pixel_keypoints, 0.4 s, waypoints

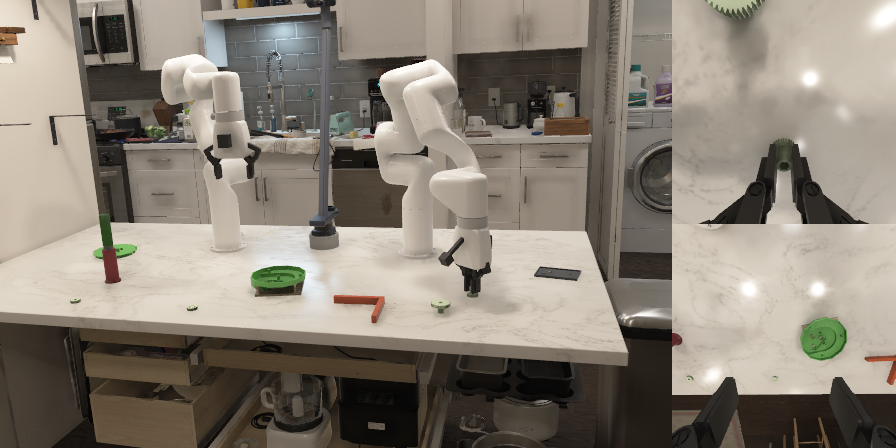R -288 -141 1858, 6 97 23, 96 1 -27, 89. L 352 150 1691, 5 97 24, -57 -17 81, 14. Camera 603, -5 -97 -24

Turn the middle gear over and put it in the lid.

R392362498381427499415424496 L634515499631581498638585501
